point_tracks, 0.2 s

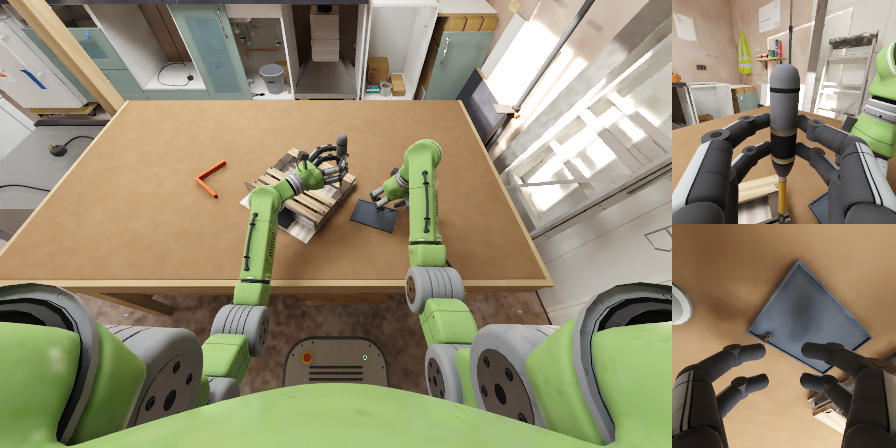R 171 -70 790, -15 36 92, -94 23 -25, 34, tips 18 -25 131, 18 25 131, -18 25 131, -18 -25 131. L 13 -198 691, 77 -55 33, 64 66 -40, 23, tips 18 19 146, 18 -20 146, -18 -20 146, -18 19 145. Base. Head 0 58. Camera 1431, 0 -53 -85
0: (399.7, 184.5, 0.680)
1: (392.3, 200.9, 0.797)
2: (378.2, 204.2, 0.784)
3: (0.018, -0.025, 0.131)
4: (0.018, 0.025, 0.131)
5: (-0.018, 0.025, 0.131)
6: (-0.018, -0.025, 0.131)
10: (306.8, 176.1, 0.651)
11: (344.1, 160.6, 0.682)
12: (334.7, 152.8, 0.700)
13: (0.018, 0.019, 0.146)
14: (0.018, -0.020, 0.146)
15: (-0.018, -0.020, 0.146)
16: (-0.018, 0.019, 0.145)
base: (0.000, 0.000, 0.000)
head: (0.000, 1.011)

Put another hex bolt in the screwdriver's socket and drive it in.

0: (399.8, 184.6, 0.680)
1: (392.4, 200.9, 0.797)
2: (378.2, 204.3, 0.783)
10: (306.7, 176.0, 0.651)
11: (342.4, 159.1, 0.685)
12: (336.2, 153.9, 0.696)
13: (0.018, -0.012, 0.129)
14: (0.019, 0.024, 0.119)
15: (-0.017, 0.024, 0.119)
16: (-0.017, -0.022, 0.120)
